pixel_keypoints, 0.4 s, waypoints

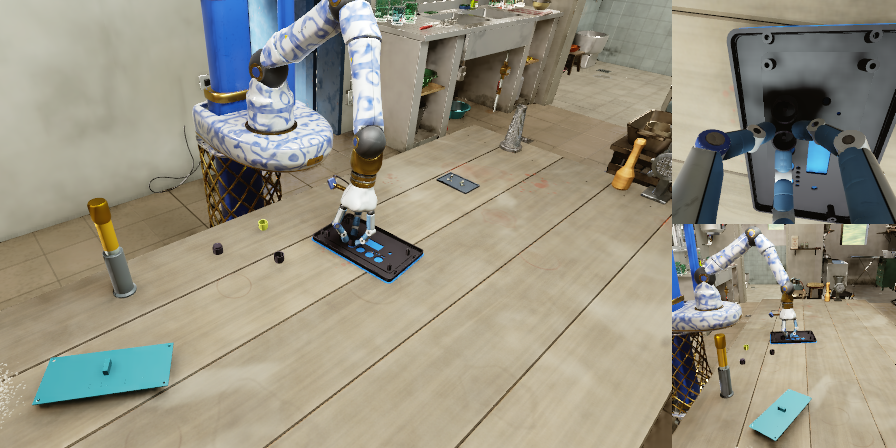R 43 34 1100, -13 87 48, 94 -5 35, 20, tips 0 -18 146, 16 8 146, -16 8 146. Base. Camera 679, 4 -82 -57

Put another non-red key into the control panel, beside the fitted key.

R523455501511518504521518499t500506497i491494496m509495496
